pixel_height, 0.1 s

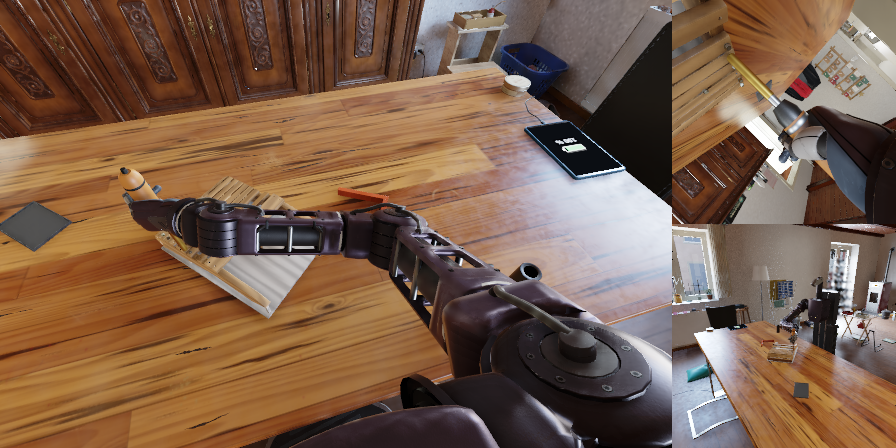R -322 394 365, -42 9 90, -88 19 -43, 0, tips 16 57 96, 17 61 105, 4 36 103, -10 47 101, -23 57 91. Base. Head -24 53. Camera 578, 0 80 60, 100 0 0

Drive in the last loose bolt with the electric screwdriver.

R158194182500500500500t504524480i500485497m500494496r500500500l500500500 B500500500
